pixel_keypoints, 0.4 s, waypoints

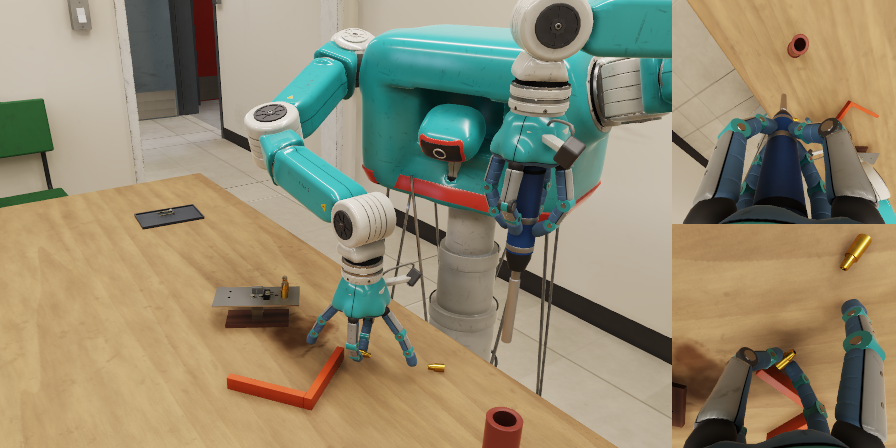R 37 191 916, 0 92 38, -35 36 -86, 8, tips 0 -11 123, 79 0 120, 0 11 123, -79 0 120. L 209 -2 680, -1 92 39, -65 29 -70, 22, tips 0 15 120, 18 0 121, 0 -20 122, -17 0 122. Base. Camera 1315, 1 -92 -38

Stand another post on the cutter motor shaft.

R494554503496655500491664507t500505497i501500500m500492496r499500500 L699336500679499507689489492t501475481i463501470m502540467r538501470 B499500501
